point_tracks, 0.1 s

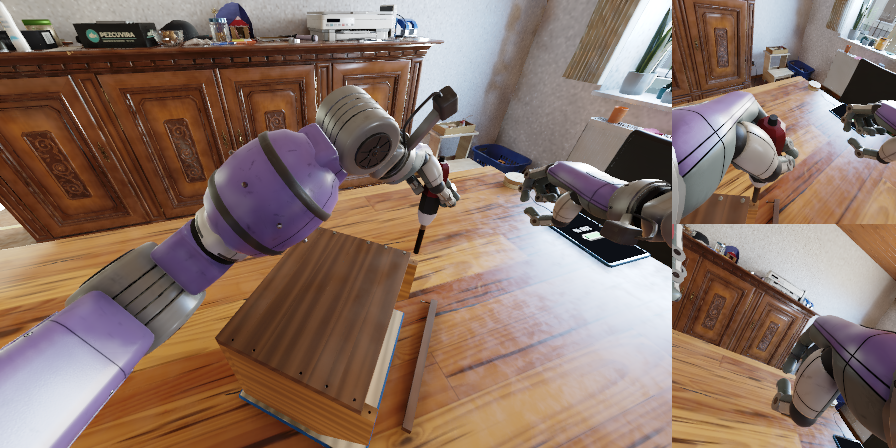R 328 -30 464, -15 35 92, -4 -94 35, 2, tips 18 34 107, 18 59 108, 6 43 74, -10 41 66. L 178 -41 422, 68 64 36, -12 59 -80, 0, tips 15 -41 123, 24 -48 125, 6 -45 120, -11 -43 55. Base. Head -3 38. Camera 567, 0 -79 -62
0: (595.1, 168.9, 0.354)
1: (524.5, 211.5, 0.461)
2: (520.9, 200.1, 0.468)
3: (0.018, 0.034, 0.107)
4: (0.018, 0.059, 0.108)
5: (0.006, 0.043, 0.074)
6: (-0.010, 0.041, 0.066)
10: (402.3, 140.9, 0.379)
11: (448.5, 200.5, 0.414)
12: (445.8, 194.1, 0.430)
13: (0.015, -0.041, 0.123)
14: (0.024, -0.048, 0.125)
15: (0.006, -0.045, 0.120)
16: (-0.011, -0.043, 0.055)
base: (0.000, 0.000, 0.000)
head: (-0.048, 0.668)

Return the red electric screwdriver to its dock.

0: (595.2, 168.9, 0.353)
1: (524.5, 211.5, 0.460)
2: (521.0, 200.1, 0.468)
10: (402.4, 140.3, 0.378)
11: (448.5, 200.1, 0.413)
12: (445.8, 193.8, 0.429)
13: (0.011, -0.068, 0.110)
14: (0.021, -0.039, 0.121)
15: (0.004, -0.031, 0.107)
16: (-0.010, -0.044, 0.056)
